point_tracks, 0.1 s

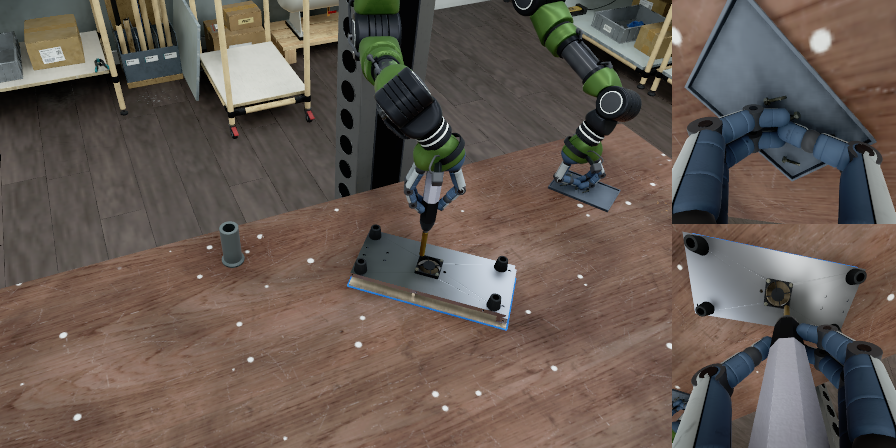R 181 -40 1130, 0 74 68, -100 -5 5, 19, tips 0 -16 145, 12 20 146, -12 18 146. L 597 -92 1474, 20 72 67, -98 18 10, 0, tips 0 3 127, 12 -4 129, -12 -5 130. Base. Camera 1683, 2 -73 -68
0: (438.4, 150.0, 1.049)
1: (441.2, 202.5, 1.129)
2: (420.7, 201.5, 1.131)
3: (0.000, -0.016, 0.145)
4: (0.012, 0.020, 0.146)
5: (-0.012, 0.018, 0.146)
10: (581.0, 146.9, 1.393)
11: (573.0, 186.6, 1.475)
12: (581.3, 185.1, 1.473)
13: (0.000, 0.003, 0.127)
14: (0.012, -0.004, 0.129)
15: (-0.012, -0.005, 0.130)
base: (0.000, 0.000, 0.000)

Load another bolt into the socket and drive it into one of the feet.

0: (438.2, 152.1, 1.052)
1: (437.0, 204.0, 1.132)
2: (424.3, 203.4, 1.134)
3: (0.000, 0.011, 0.131)
4: (0.012, -0.005, 0.135)
5: (-0.012, -0.005, 0.136)
10: (580.5, 147.7, 1.395)
11: (572.5, 187.2, 1.477)
12: (580.8, 185.7, 1.475)
13: (0.000, 0.002, 0.127)
14: (0.012, -0.002, 0.128)
15: (-0.012, -0.003, 0.129)
